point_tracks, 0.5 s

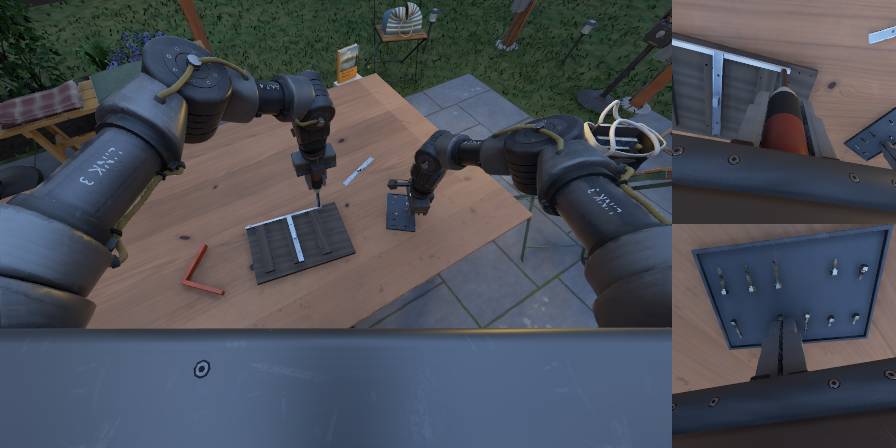R 251 -36 875, 0 51 86, 0 -86 51, 2. L -58 -122 768, 0 50 87, 94 -30 17, 32. Base. Head 0 60. Camera 755, 0 -50 -87
0: (418.8, 190.7, 0.771)
1: (409.4, 215.1, 0.869)
2: (408.4, 209.8, 0.880)
10: (312.4, 152.3, 0.664)
11: (323.7, 179.7, 0.772)
12: (307.1, 184.4, 0.763)
base: (0.000, 0.000, 0.000)
head: (-0.001, 1.048)

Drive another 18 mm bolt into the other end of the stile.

0: (421.0, 188.3, 0.754)
1: (409.8, 213.1, 0.853)
2: (408.9, 208.1, 0.863)
10: (312.5, 153.0, 0.668)
11: (320.4, 181.2, 0.775)
12: (310.7, 184.0, 0.769)
head: (0.001, 1.046)
